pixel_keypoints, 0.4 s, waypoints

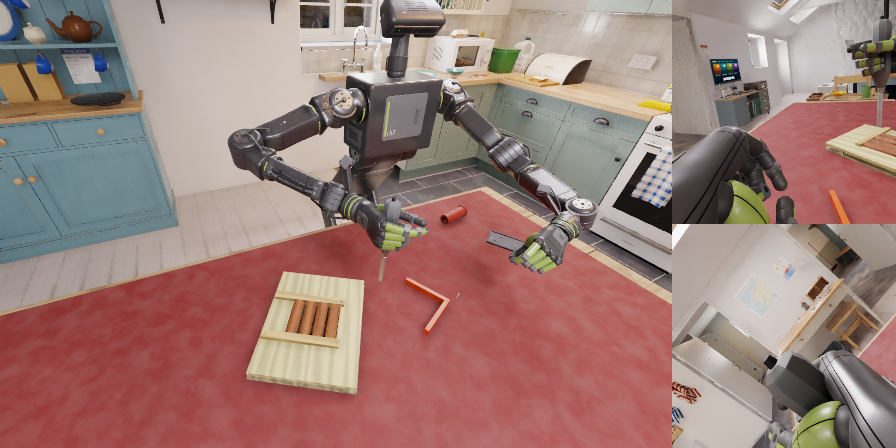R 174 3 640, 99 11 -12, -16 55 -82, 2, tips 15 39 122, 17 68 124, 6 43 77, -10 38 74, -22 36 71. L 422 94 763, -71 60 37, 38 -12 92, 0, tips 18 -36 106, 19 -58 108, 6 -43 74, -10 -40 65, -21 -39 59. Base. Camera 681, 3 -81 -58

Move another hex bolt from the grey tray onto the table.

R525490498583497495584504503t501505499i500500500m500499496r500503491l501503489 L714507514683560536681566534t500502500i500499500m500500501r500500500l500500500 B500500500
